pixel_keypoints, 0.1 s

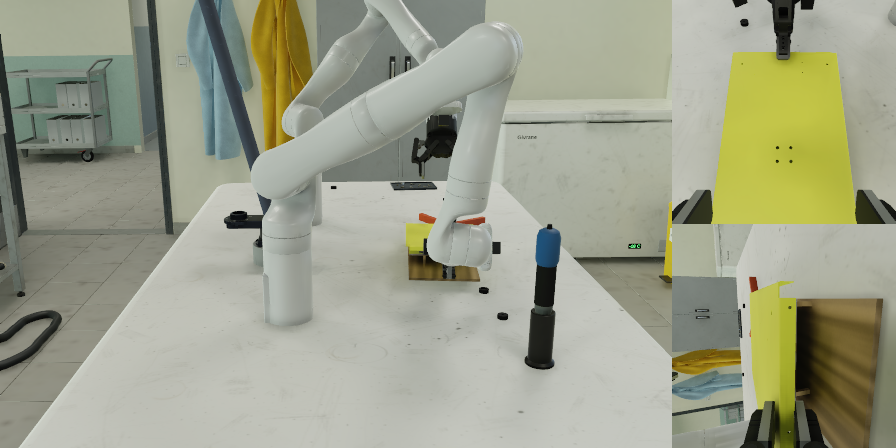R 236 51 1472, 10 6 99, -2 100 -6, 11. L 256 -122 1677, -5 91 -40, -100 -1 9, 85. Camera 1303, -1 -96 -28

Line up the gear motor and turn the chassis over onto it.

R613537500610530500609548500 L604359500
